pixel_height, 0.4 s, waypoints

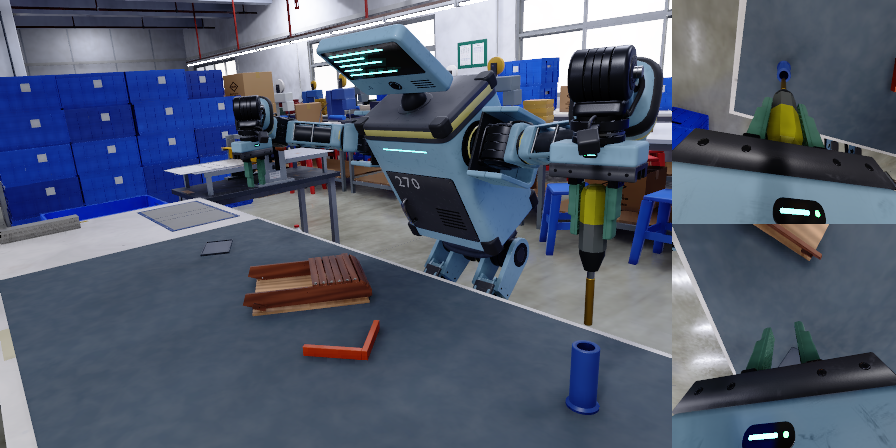R -251 247 1421, 0 100 1, -69 1 -73, 30. L 349 219 676, 0 100 0, -67 0 74, 33. Base. Camera 513, -2 27 96, 100 8 0

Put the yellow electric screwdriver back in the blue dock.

R255181266499500500500 L592246265499502500468 B500500500
